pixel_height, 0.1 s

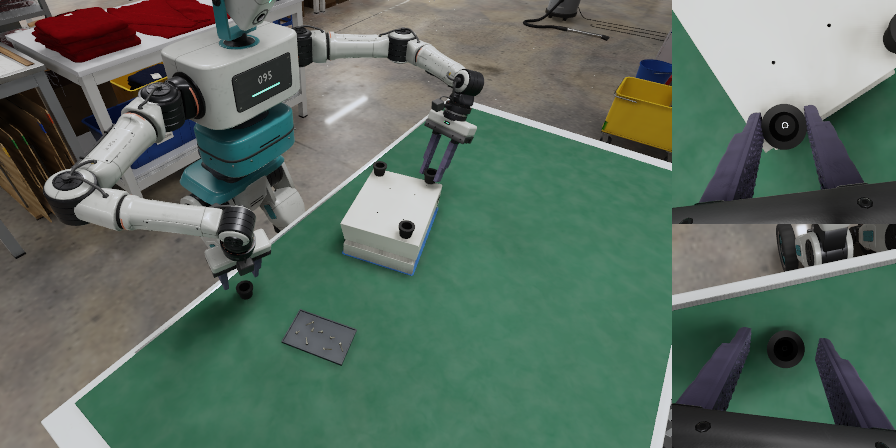R -229 768 631, -18 94 30, 85 0 52, 64. L 273 700 958, -26 94 -23, -66 0 75, 40. Base. Camera 840, 0 68 73, 100 0 0

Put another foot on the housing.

R239276072 L428175135499500500490 B500500500
